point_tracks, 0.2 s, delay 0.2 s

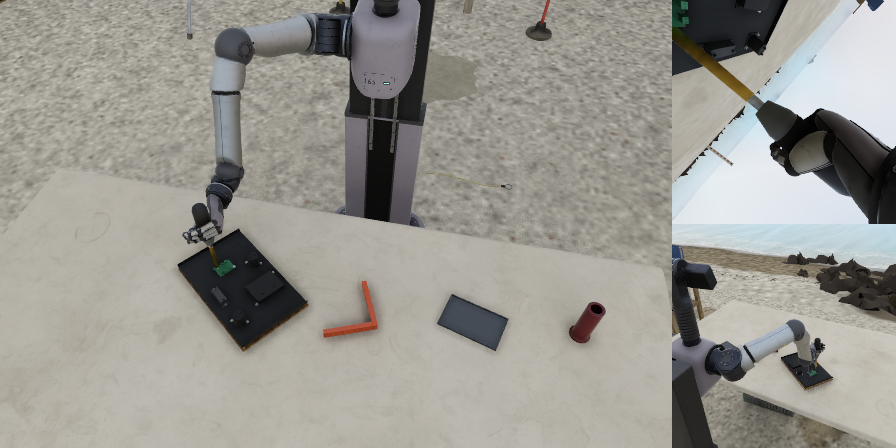R -341 36 1219, -78 59 -23, 61 59 -54, 0, tips 13 34 101, 17 38 104, 4 34 101, -11 39 102. Base. Camera 1125, -1 -65 -76
0: (231.5, 208.7, 1.248)
1: (187.3, 235.9, 1.225)
2: (191.2, 241.0, 1.214)
3: (0.013, 0.034, 0.101)
4: (0.017, 0.038, 0.104)
5: (0.004, 0.034, 0.101)
6: (-0.011, 0.039, 0.102)
base: (0.000, 0.000, 0.000)

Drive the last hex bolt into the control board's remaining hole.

0: (232.3, 210.6, 1.253)
1: (188.5, 237.8, 1.230)
2: (192.3, 243.0, 1.220)
3: (0.016, 0.052, 0.094)
4: (0.014, 0.013, 0.087)
5: (0.004, 0.030, 0.099)
